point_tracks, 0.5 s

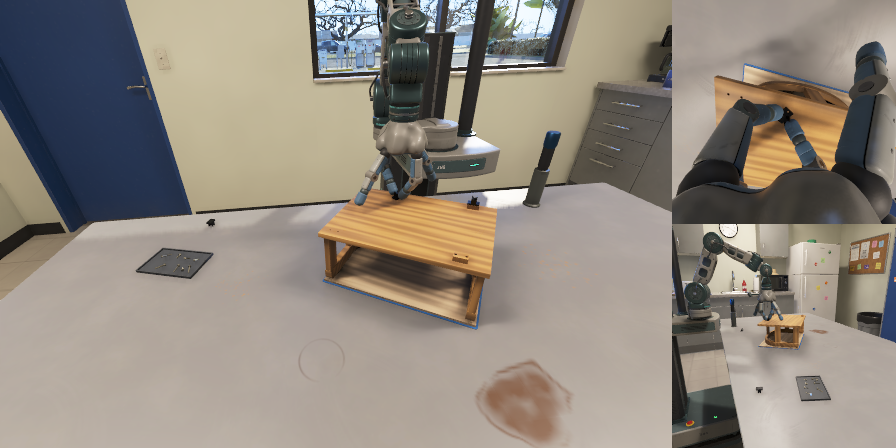R 145 -79 709, 4 86 50, 55 40 -73, 10, tips 0 -15 158, 112 0 148, 0 15 158, -112 0 148. Base. Camera 448, -4 -86 -51
0: (401.0, 137.3, 0.648)
1: (392.7, 186.9, 0.720)
2: (401.8, 191.1, 0.697)
3: (0.000, -0.015, 0.158)
4: (0.112, 0.000, 0.148)
5: (0.000, 0.015, 0.158)
6: (-0.112, 0.000, 0.148)
base: (0.000, 0.000, 0.000)

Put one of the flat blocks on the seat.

0: (393.7, 122.4, 0.642)
1: (388.1, 174.4, 0.710)
2: (392.7, 177.3, 0.694)
3: (0.000, -0.010, 0.156)
4: (0.111, 0.000, 0.148)
5: (0.000, 0.008, 0.155)
6: (-0.111, 0.000, 0.148)
